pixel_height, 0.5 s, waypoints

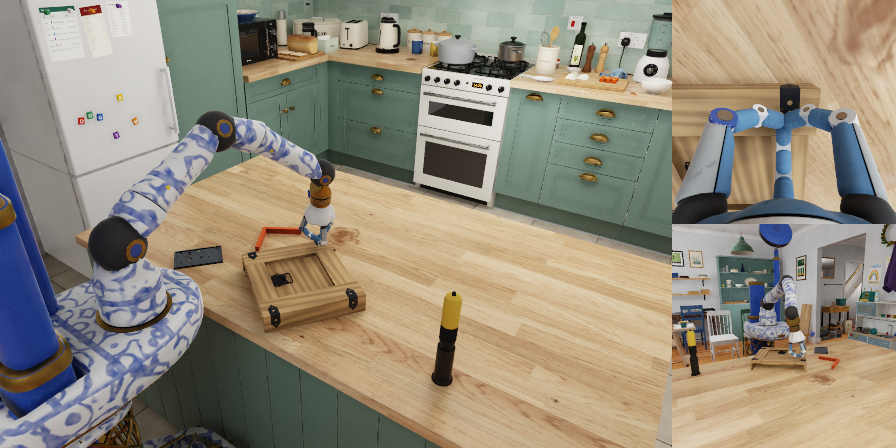R -56 796 1310, -7 98 19, 98 10 -18, 0, tips 0 -8 131, 7 4 131, -8 4 132. Base. Camera 868, 0 49 87, 100 0 0

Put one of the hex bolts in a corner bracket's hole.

R317240065500500500500t500503498i497497498m503498498
